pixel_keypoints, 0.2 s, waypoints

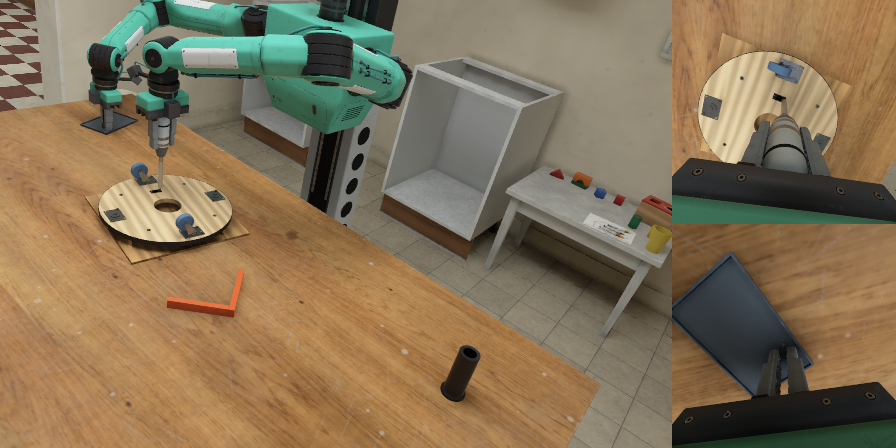R -701 -302 1645, -18 84 52, 69 48 -53, 9. L -415 -197 1281, -20 83 52, 63 -30 71, 35. Base. Camera 752, 19 -83 -52

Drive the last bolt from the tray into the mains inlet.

R270296501269349502275355499 L328305500330376491322377511 B500500500
